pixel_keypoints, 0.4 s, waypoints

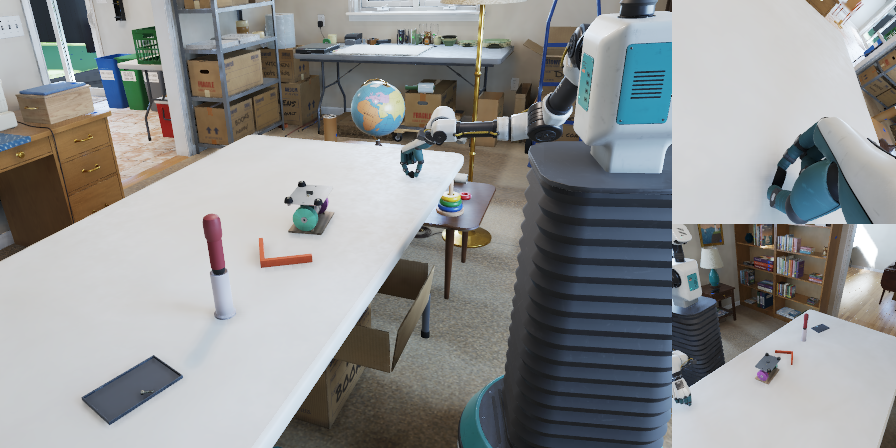R 262 -178 1887, 5 90 43, -78 -24 58, 9, tips 15 30 124, 15 63 125, 7 45 63, -10 43 56, -22 42 51. Base. Camera 682, -4 -90 -43

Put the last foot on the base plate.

R568380486577423502572421499t501511497i502490497m500500500r500499501l501499500 B500500500
